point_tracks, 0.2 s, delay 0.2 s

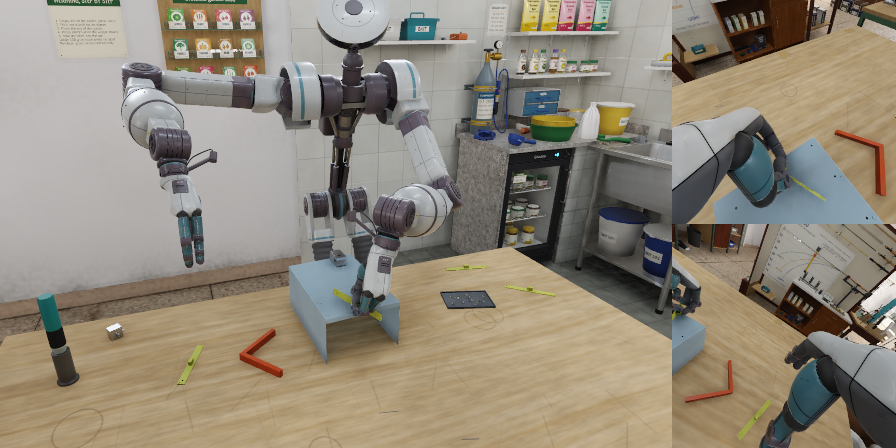R -339 52 1083, 1 93 37, 33 34 -88, 119, tips 21 -13 152, 30 130 154, 6 130 154. L 47 204 1131, -41 70 59, -13 -68 72, 0, tips 25 -53 129, 27 -70 138, 9 -56 78. Base. Camera 752, -1 -93 -37
0: (186.2, 197.0, 1.039)
1: (191.4, 234.1, 1.144)
2: (194.7, 256.6, 1.022)
3: (0.021, -0.013, 0.152)
4: (0.030, 0.130, 0.154)
5: (0.006, 0.130, 0.154)
10: (375.8, 274.1, 1.061)
11: (353.1, 301.5, 1.139)
12: (354.4, 308.0, 1.124)
13: (0.025, -0.053, 0.129)
14: (0.027, -0.070, 0.138)
15: (0.009, -0.056, 0.078)
base: (0.000, 0.000, 0.000)

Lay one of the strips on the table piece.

0: (186.1, 197.1, 1.039)
1: (191.3, 234.2, 1.144)
2: (194.7, 256.7, 1.022)
5: (0.006, 0.130, 0.155)
10: (375.3, 274.1, 1.063)
11: (352.6, 301.4, 1.141)
12: (353.9, 307.9, 1.126)
13: (0.025, -0.055, 0.130)
14: (0.028, -0.061, 0.132)
15: (0.009, -0.055, 0.079)
